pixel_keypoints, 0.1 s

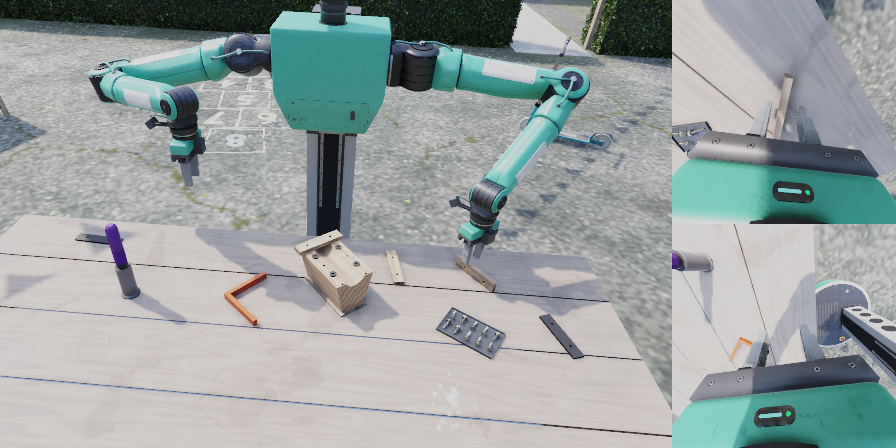R -391 -128 1249, -4 81 59, 7 -59 81, 45. L 389 93 1324, -4 80 60, 83 -31 47, 36. Base. Camera 1659, 4 -81 -59

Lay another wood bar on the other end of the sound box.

R349368500352437500360419500 L643499501639545500628553503
